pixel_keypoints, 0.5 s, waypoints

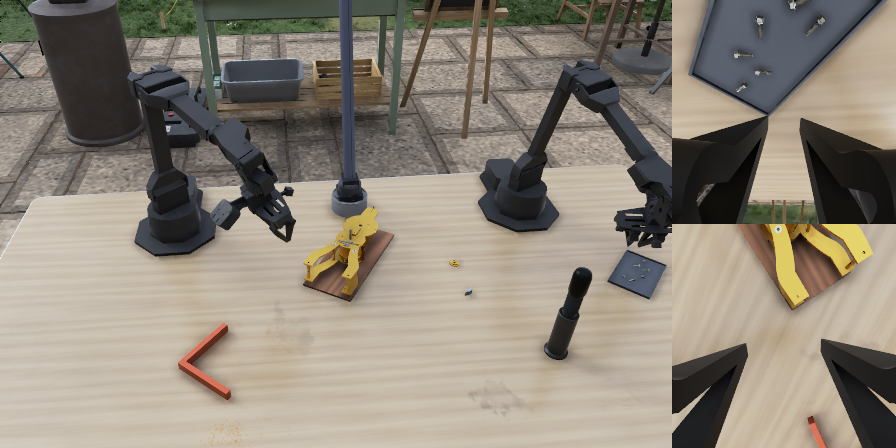R -123 17 1216, 21 69 70, 56 50 -66, 54. L 718 43 1351, 5 49 87, -100 -4 8, 23. Camera 918, 0 -80 -60

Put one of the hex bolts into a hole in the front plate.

R426451500434498500451524500 L834493501794530494803525505
